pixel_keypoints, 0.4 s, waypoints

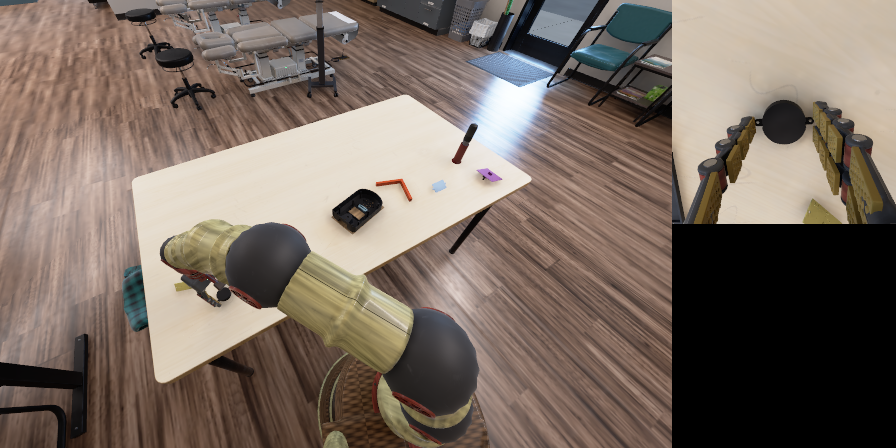R -389 231 833, 0 59 81, -48 71 -52, 59. Base. Camera 839, 1 -59 -81

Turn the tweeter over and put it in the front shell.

R371578501392588495379611507
